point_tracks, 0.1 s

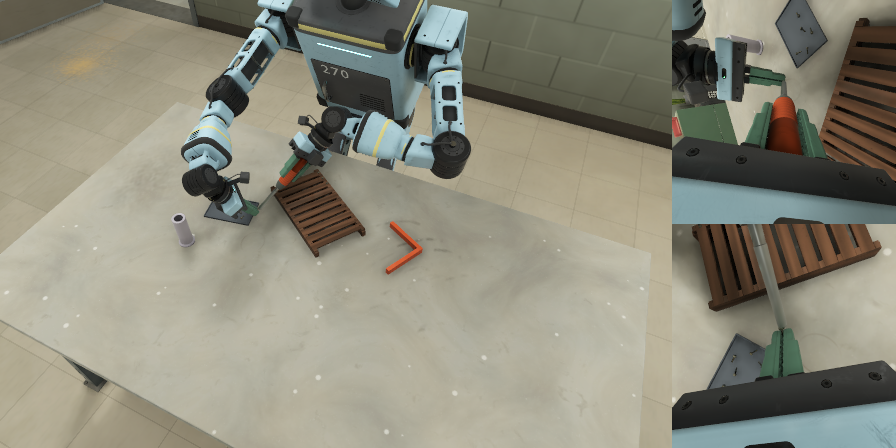R -241 -39 1388, 52 35 78, 41 70 -59, 2. L -132 -139 1342, -65 67 35, 64 25 72, 30. Base. Camera 1118, 0 -65 -76
0: (223.7, 193.0, 1.295)
1: (251.3, 206.9, 1.395)
2: (253.6, 212.1, 1.382)
10: (315.1, 142.5, 1.300)
11: (294.3, 176.5, 1.360)
12: (281.7, 170.8, 1.324)
base: (0.000, 0.000, 0.000)

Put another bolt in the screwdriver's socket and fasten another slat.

0: (224.1, 192.9, 1.294)
1: (251.9, 206.9, 1.393)
2: (254.1, 211.6, 1.382)
10: (315.0, 142.2, 1.303)
11: (290.4, 174.4, 1.352)
12: (285.3, 172.1, 1.337)
